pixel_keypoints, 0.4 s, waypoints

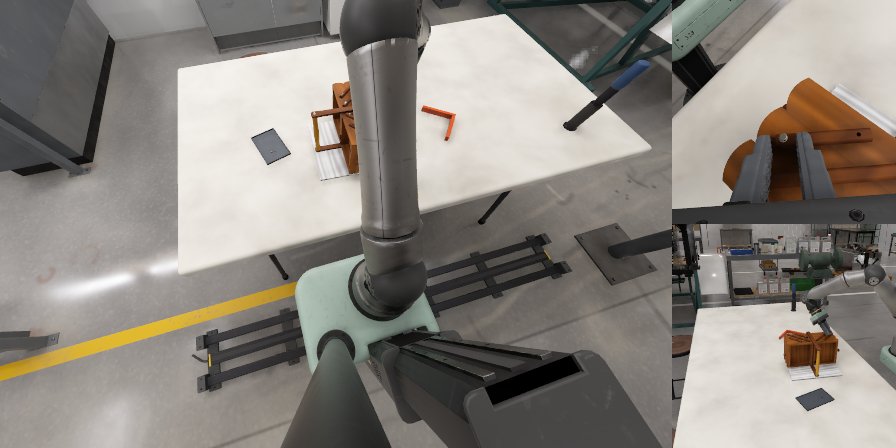R 108 -279 650, -36 80 48, -84 -50 20, 19. Base. Camera 653, 0 -40 -91

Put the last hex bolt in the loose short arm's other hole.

R556287500543360499529350501
